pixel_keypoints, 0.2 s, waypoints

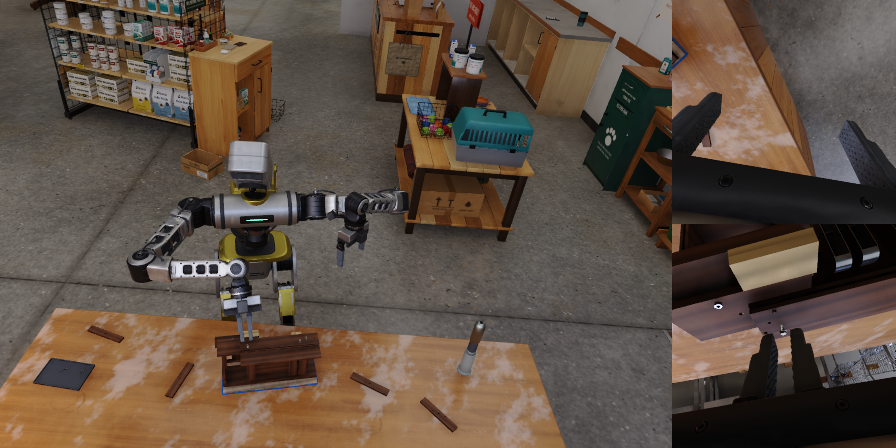R -270 341 1473, 13 99 -3, 97 -12 19, 14. L 51 103 1652, -7 81 59, 62 -43 66, 110. Base. Camera 1346, 8 -81 -58

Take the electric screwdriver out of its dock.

R405600496405661496416658496 L517502500 B500500500
